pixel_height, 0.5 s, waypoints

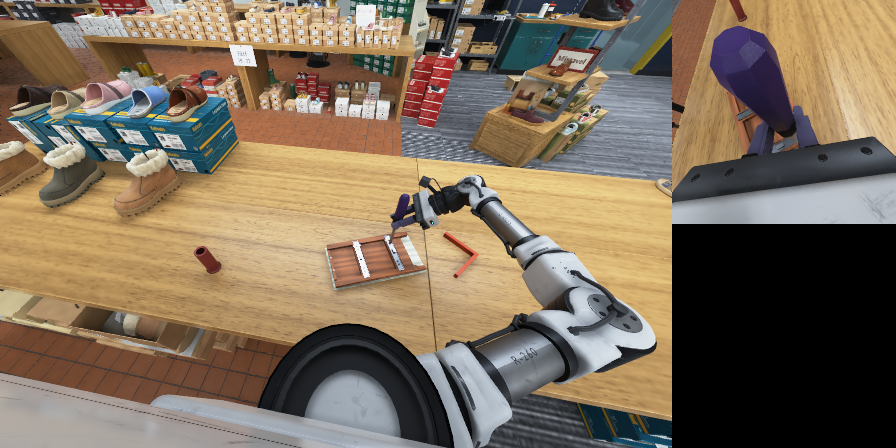R 189 538 467, -77 63 8, 10 0 99, 27. Base. Head 9 50. Camera 693, 0 77 64, 100 0 0

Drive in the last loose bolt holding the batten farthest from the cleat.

R394221150500500500473 B500500500
